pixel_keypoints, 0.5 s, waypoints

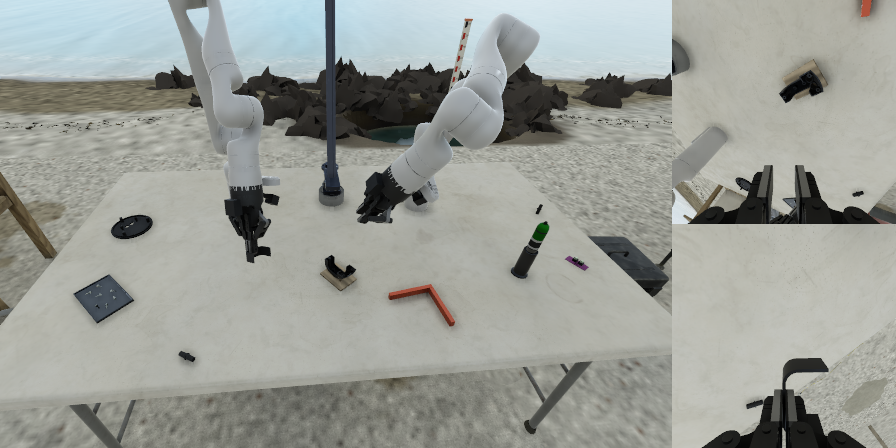R -208 50 803, 2 97 25, 83 13 -55, 2. L 70 -28 769, -49 47 74, 8 86 -50, 18. Camera 741, 2 -78 -62

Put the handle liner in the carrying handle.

R411456499413528495417529500 L547475502513512510505491485
